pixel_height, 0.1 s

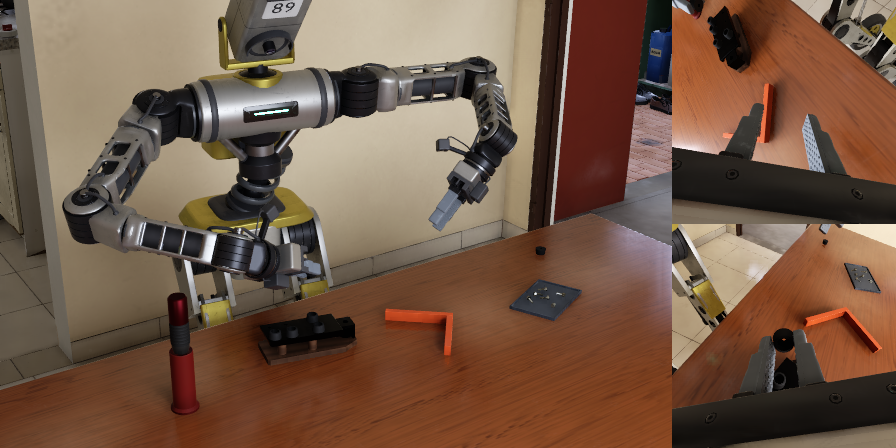R -55 770 1622, 57 47 67, 82 -38 -43, 21. L 202 755 1818, -60 72 -35, 24 58 78, 42. Base. Camera 916, 0 39 92, 100 0 0

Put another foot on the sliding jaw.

R298276134470491509496 L456221146517488492500 B500500500
